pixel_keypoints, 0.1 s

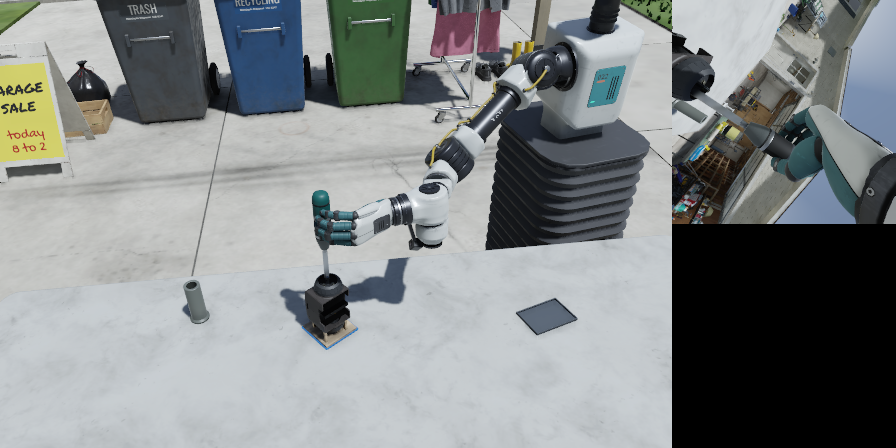R -23 -1 1193, -92 -16 36, -38 58 -72, 30, tips 15 23 124, 21 68 125, 4 68 125, -12 67 121, -28 65 110. Base. Camera 1750, -6 -81 -58

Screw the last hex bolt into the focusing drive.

R542514502491492498485507507t500532489i500483495m501488495r500495499l500501500 B500500500
